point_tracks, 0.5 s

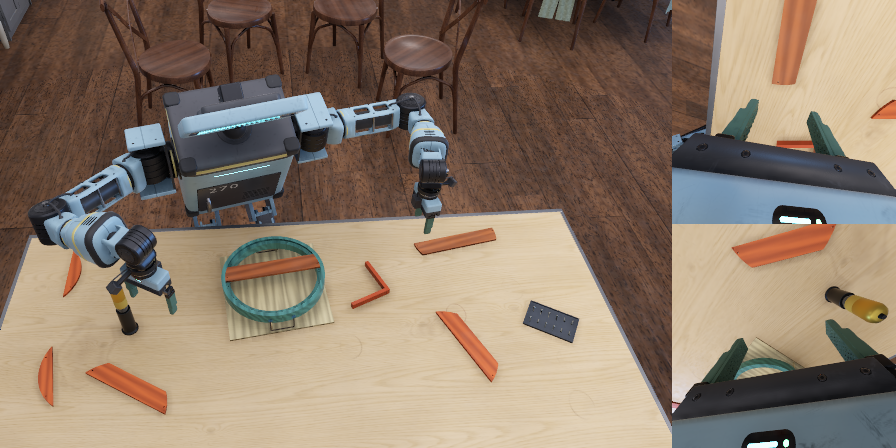R -463 193 1544, -3 70 72, -91 -32 28, 110. L 273 -8 1916, -3 70 72, 26 70 -67, 69. Base. Camera 1495, 3 -70 -71
0: (142.8, 268.7, 1.458)
1: (173.5, 308.5, 1.526)
2: (131.3, 290.2, 1.562)
10: (427.2, 192.3, 1.830)
11: (426.9, 230.3, 1.886)
12: (416.9, 210.6, 1.945)
base: (0.000, 0.000, 0.000)

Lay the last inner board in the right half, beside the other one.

0: (143.0, 268.7, 1.459)
1: (173.6, 308.5, 1.527)
2: (131.3, 290.2, 1.563)
10: (461.6, 185.0, 1.853)
11: (460.6, 222.7, 1.910)
12: (449.5, 203.5, 1.969)
